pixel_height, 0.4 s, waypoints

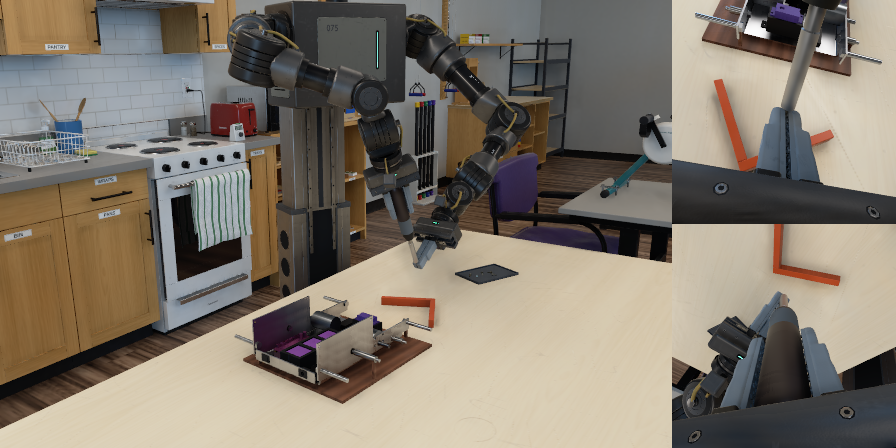R 142 344 1404, 27 91 32, -94 32 -12, 30. L 193 489 1464, -51 60 -61, -77 0 64, 1. Base. Camera 602, 0 26 97, 100 2 0

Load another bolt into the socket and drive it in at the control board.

R400208261500500500470 L418262113501500500514 B500500500
